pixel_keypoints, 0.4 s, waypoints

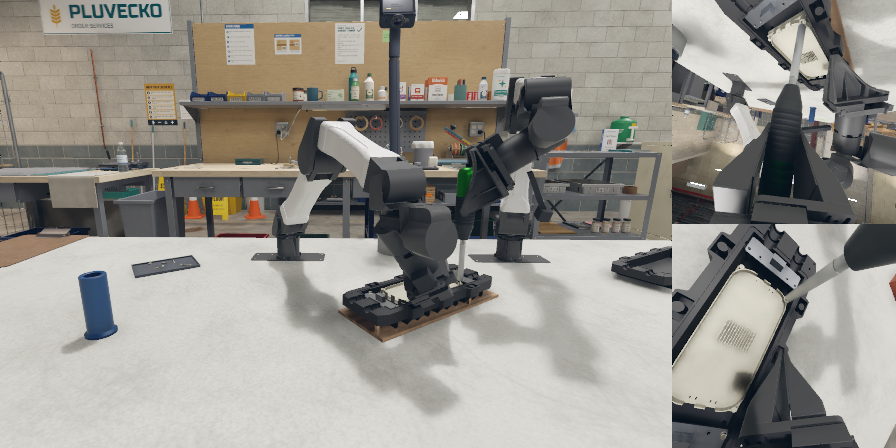R 197 113 658, 57 73 38, 81 -45 -36, 2. L 244 -28 686, -81 51 28, -19 23 -95, 35. Camera 312, 0 -98 -22

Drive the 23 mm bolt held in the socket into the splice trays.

R574522501602594499610589502 L688426499629482507625474493
